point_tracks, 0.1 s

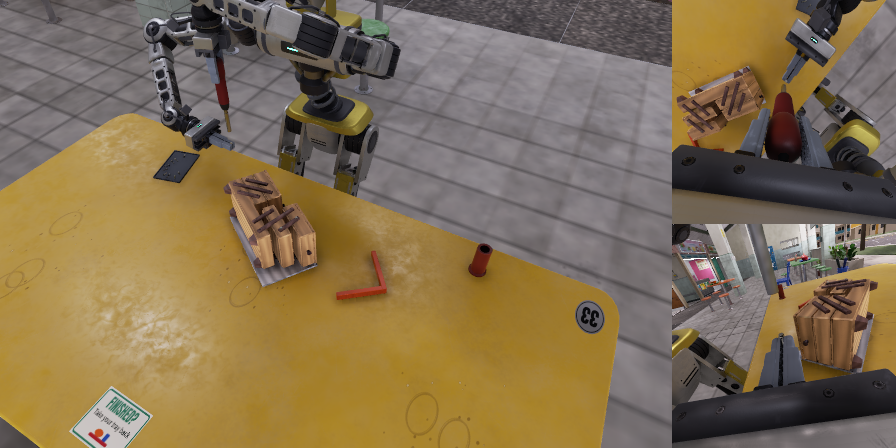R -319 -235 1378, 88 42 -23, -47 65 -60, 2. L -307 -390 1200, -1 69 73, 14 -72 68, 34. Base. Camera 1008, 0 -68 -73
0: (196.0, 129.3, 1.406)
1: (230.6, 142.3, 1.384)
2: (226.2, 146.3, 1.371)
10: (208.1, 27.4, 1.112)
11: (220.2, 68.1, 1.218)
12: (213.6, 78.5, 1.181)
base: (0.000, 0.000, 0.000)

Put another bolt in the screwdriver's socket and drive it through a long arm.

0: (196.1, 129.3, 1.406)
1: (230.5, 142.5, 1.384)
2: (226.4, 146.1, 1.372)
10: (207.2, 27.1, 1.116)
11: (217.4, 70.9, 1.210)
12: (214.9, 74.8, 1.196)
